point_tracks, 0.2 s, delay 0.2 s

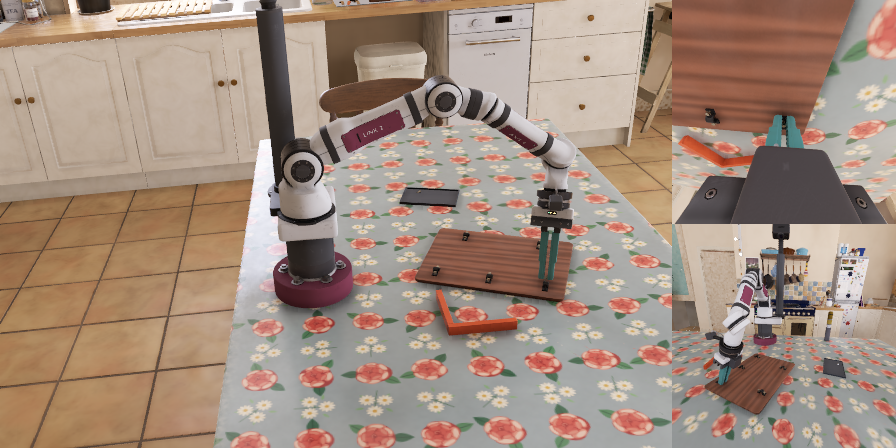R 436 102 1465, -7 99 11, 94 10 -33, 6. Camera 819, -7 -89 -46
0: (551.3, 214.9, 1.452)
1: (538.8, 271.6, 1.470)
2: (551.8, 273.2, 1.461)

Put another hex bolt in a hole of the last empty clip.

0: (551.8, 215.8, 1.453)
1: (540.9, 272.6, 1.470)
2: (550.9, 273.8, 1.463)
